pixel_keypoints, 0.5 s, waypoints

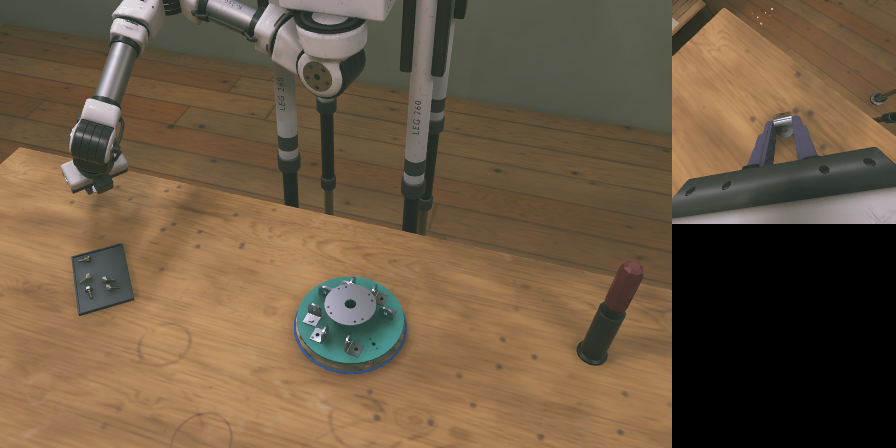R -494 -81 1274, -32 27 91, 81 -42 41, 24. Base. Camera 869, -1 -71 -70

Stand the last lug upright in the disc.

R247370514252442499269429499 B500500500
